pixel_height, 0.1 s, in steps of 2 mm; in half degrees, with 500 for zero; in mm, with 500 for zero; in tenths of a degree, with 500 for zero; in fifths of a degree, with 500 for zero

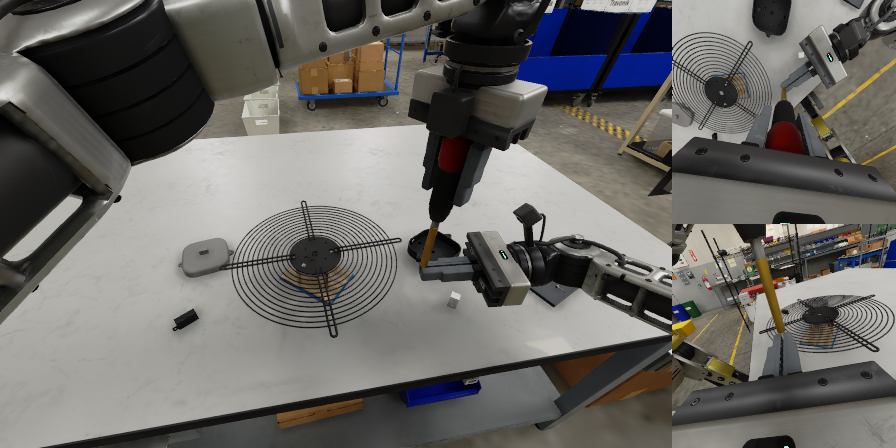R 142 344 298, -99 11 0, 0 0 100, 2. L 133 191 298, 0 100 0, 63 0 -78, 35. Base. Head 0 40. Camera 1230, 0 64 77, 100 0 0

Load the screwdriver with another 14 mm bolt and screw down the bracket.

R427271442500500500499 L445185520500500500490 B500500500 E499500
